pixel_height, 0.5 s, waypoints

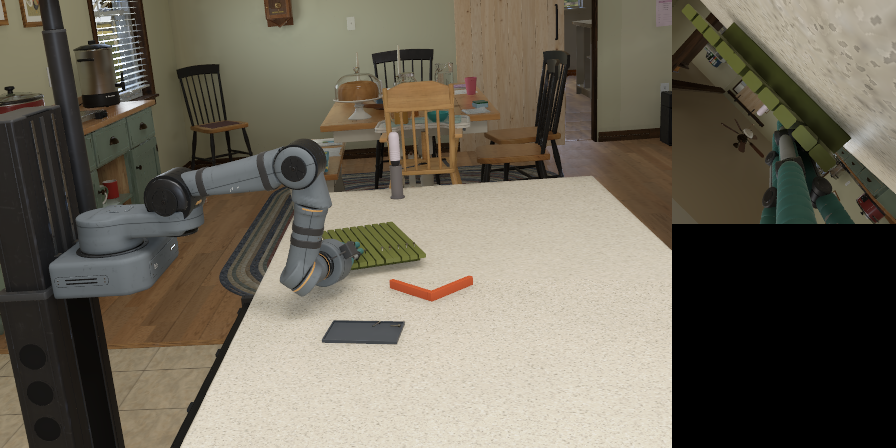R -1 581 1833, 40 14 91, -6 99 -13, 5. Base. Camera 631, -2 27 96, 100 8 0

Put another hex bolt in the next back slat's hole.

R354249050500500500514
